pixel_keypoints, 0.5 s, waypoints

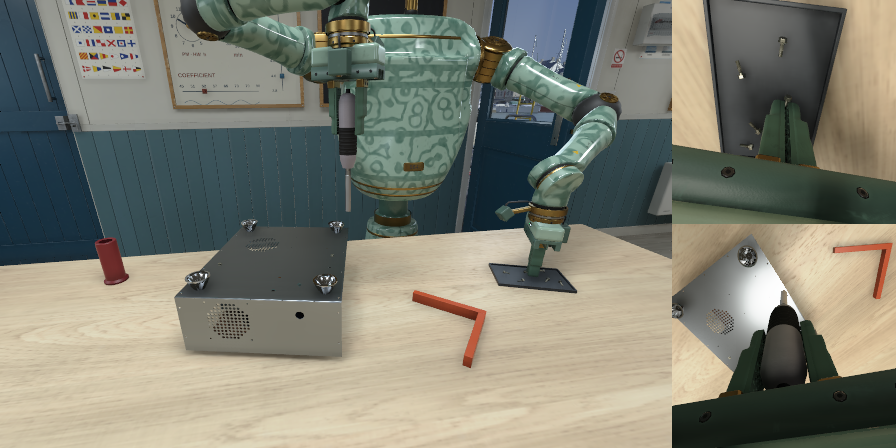R 20 -165 537, 1 94 34, 92 13 -38, 31. L 443 103 705, 1 94 35, 34 -33 88, 2. Base. Camera 364, -1 -94 -35

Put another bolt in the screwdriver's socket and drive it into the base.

R512234497505353488517354509 L706493501694562505697572497 B500500500
